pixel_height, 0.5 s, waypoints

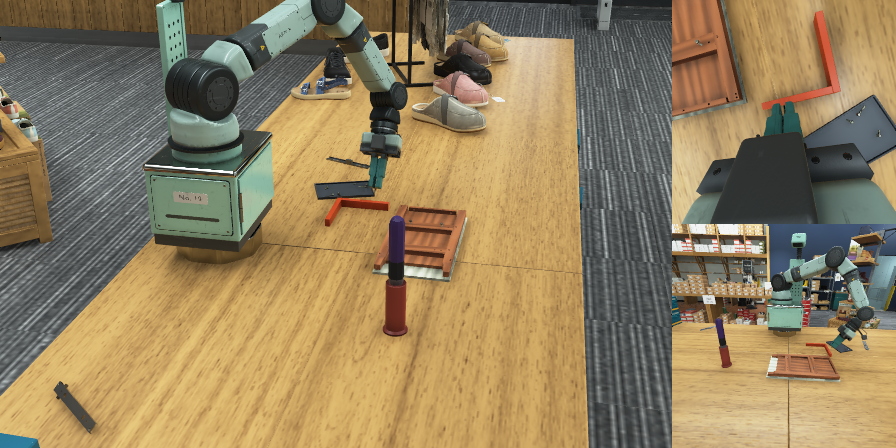R 88 841 2025, -16 85 -51, -95 0 30, 6. Camera 901, -1 43 90, 100 1 0

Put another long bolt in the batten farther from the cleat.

R402203078564496480498
